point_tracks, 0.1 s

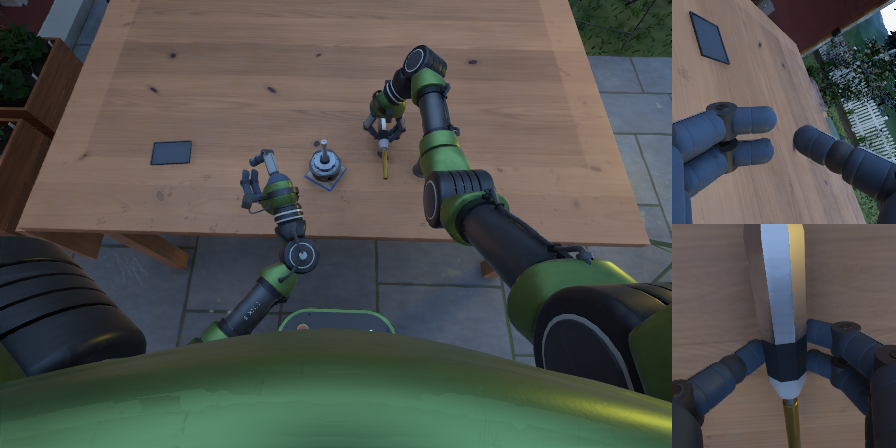R 137 -257 929, 4 41 91, 100 -2 -3, 22, tips 0 -19 143, 12 20 146, -12 20 146. L -192 -129 717, -64 -62 46, 37 -77 -52, 11, tips 0 15 130, 12 -13 130, -12 -13 130. Base. Camera 825, 0 -36 -93
0: (387.0, 102.9, 0.820)
1: (375.1, 134.2, 0.930)
2: (389.8, 133.8, 0.929)
3: (0.000, -0.019, 0.143)
4: (0.012, 0.020, 0.146)
5: (-0.012, 0.020, 0.146)
10: (279.0, 196.4, 0.662)
11: (250.4, 159.1, 0.709)
12: (247.2, 171.0, 0.725)
13: (0.000, 0.015, 0.130)
14: (0.012, -0.013, 0.130)
15: (-0.012, -0.013, 0.130)
base: (0.000, 0.000, 0.000)

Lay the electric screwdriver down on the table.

0: (386.1, 107.0, 0.839)
1: (378.3, 138.1, 0.948)
2: (387.7, 137.9, 0.946)
3: (0.000, 0.004, 0.133)
4: (0.012, 0.000, 0.138)
5: (-0.012, -0.001, 0.138)
10: (279.0, 196.4, 0.662)
11: (250.4, 159.2, 0.709)
12: (247.1, 171.1, 0.725)
13: (0.000, 0.014, 0.130)
